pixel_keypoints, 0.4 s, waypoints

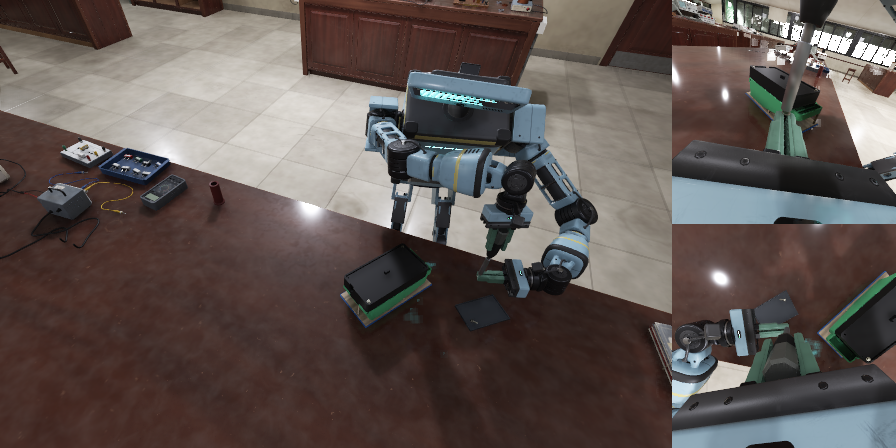R 443 60 949, -1 83 56, -100 1 -2, 29. L 449 162 1059, -98 -2 17, 14 -71 69, 4. Base. Camera 1009, 1 -70 -72

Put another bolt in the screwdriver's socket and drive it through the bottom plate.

R669478506664532505650533506 L685579499643573496644579502
